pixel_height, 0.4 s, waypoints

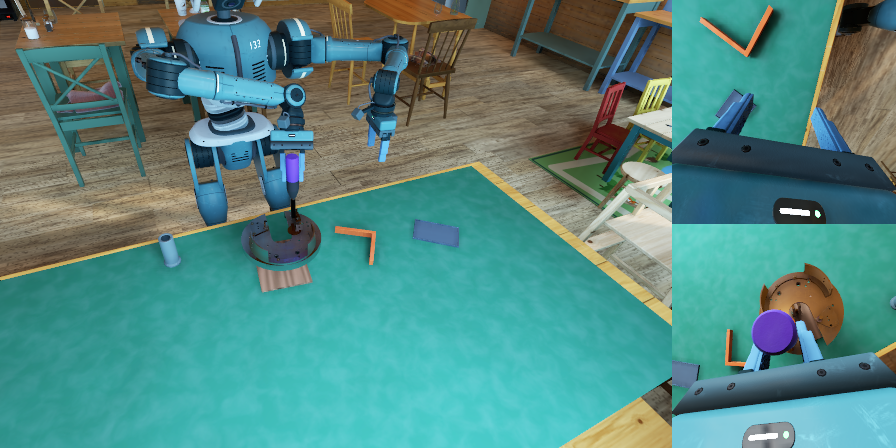R -81 615 882, 5 81 -58, -100 0 -8, 35. L 159 623 1059, 0 100 0, -29 0 96, 81. Base. Camera 876, 4 66 75, 100 -6 0

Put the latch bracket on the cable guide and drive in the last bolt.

R291178256500500501466 L376149253500500500500 B500500500
